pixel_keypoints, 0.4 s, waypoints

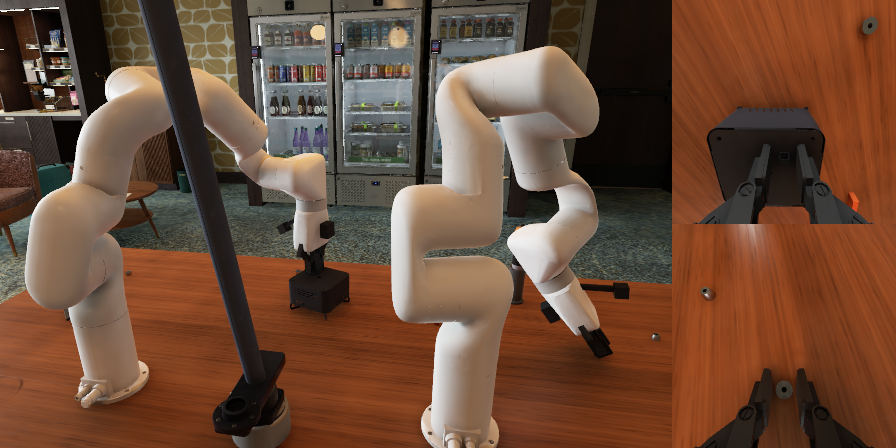R 543 243 933, 59 81 4, -37 31 -87, 26. L -56 102 1158, 3 95 32, 53 -29 80, 26. Camera 582, -2 -94 -33

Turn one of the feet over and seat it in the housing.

R726604500757667493760679507 L475492500483553500472562500
